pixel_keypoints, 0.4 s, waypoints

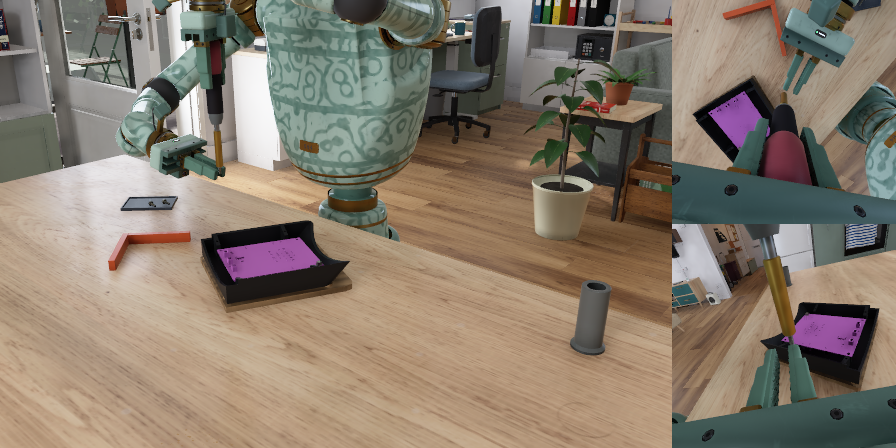R -232 -101 1299, 83 40 -39, -53 32 -79, 12. L -222 -260 1215, 0 93 37, 37 -35 86, 34. Base. Camera 1284, 0 -93 -37

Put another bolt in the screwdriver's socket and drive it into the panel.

R326377513375413515363423519 L371240450382343448369351453
